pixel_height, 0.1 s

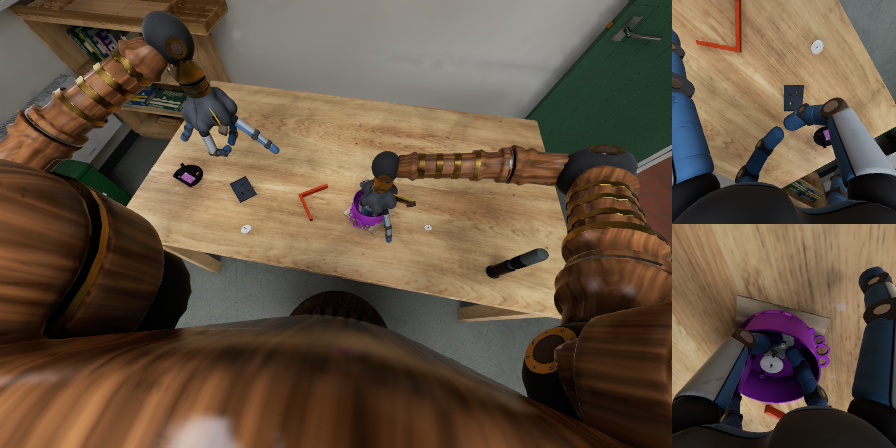R 152 772 420, 4 100 5, -94 6 -34, 13, tips 0 -16 179, 126 0 171, 0 17 179, -127 0 171. L -323 523 507, 0 100 -1, -18 -1 -98, 7, tips 0 13 163, 146 0 157, 0 -14 162, -144 0 160. Base. Camera 821, 0 90 43, 100 0 0

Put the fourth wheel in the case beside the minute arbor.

R374210047500500500487t500504498i500500500m500494497r500500500 L230146298500500500499t500499500i500500500m500500500r497500497 B500500500
